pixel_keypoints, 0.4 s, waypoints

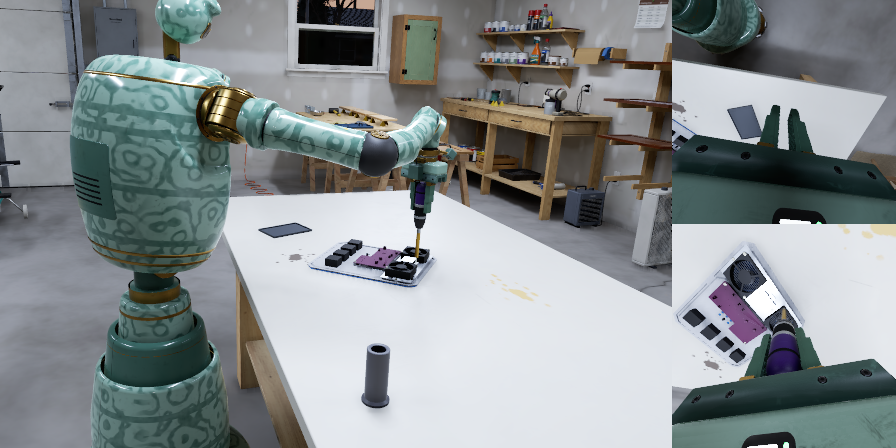R 218 -44 1468, -4 96 28, 70 23 -68, 32. L -384 -240 1842, -4 96 28, -24 -28 93, 13. Base. Camera 557, 4 -96 -28

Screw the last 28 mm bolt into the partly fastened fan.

R587409501580476494586479509 L380332500 B500500501
